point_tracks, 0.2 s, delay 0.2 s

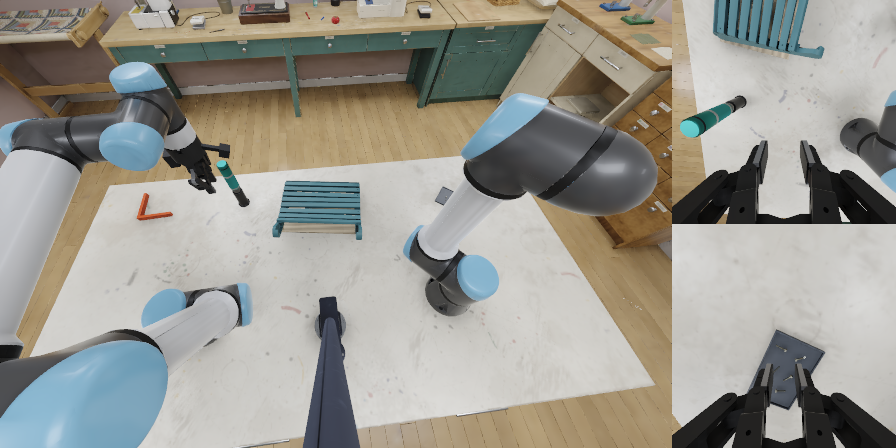R 576 -141 941, 0 50 87, -14 86 -49, 25. L -359 -120 666, 0 50 87, 21 85 -49, 36. Camera 847, 0 -50 -87
0: (496.6, 166.9, 0.837)
1: (477.8, 183.6, 0.952)
2: (479.6, 192.3, 0.930)
10: (185.1, 147.8, 0.562)
11: (207.8, 188.4, 0.652)
12: (209.0, 173.2, 0.679)

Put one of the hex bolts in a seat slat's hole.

0: (494.8, 168.6, 0.841)
1: (475.0, 184.6, 0.957)
2: (480.1, 193.7, 0.934)
10: (185.1, 147.8, 0.562)
11: (207.9, 188.4, 0.652)
12: (209.0, 173.2, 0.680)
